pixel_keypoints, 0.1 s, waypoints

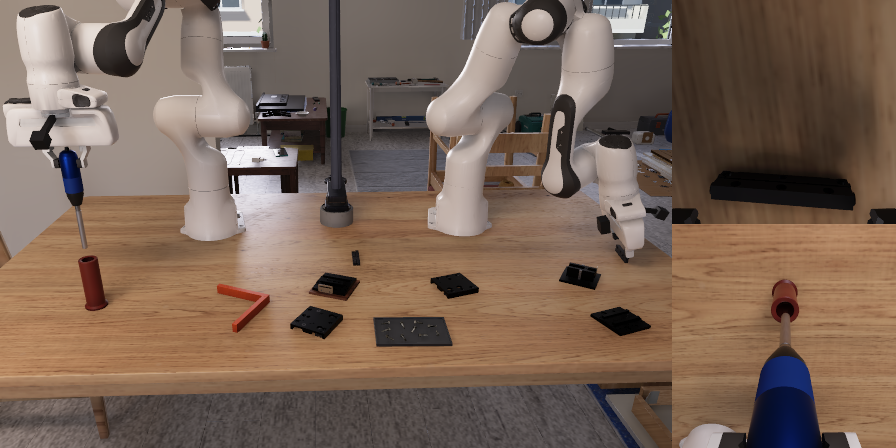R -530 -124 1095, 1 92 38, -100 2 -3, 35. L 735 49 1415, 28 87 41, -11 45 -88, 80. Camera 631, 0 -92 -38

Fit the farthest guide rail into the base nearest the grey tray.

R222315500239405499229406500 L774470502790543501777514500
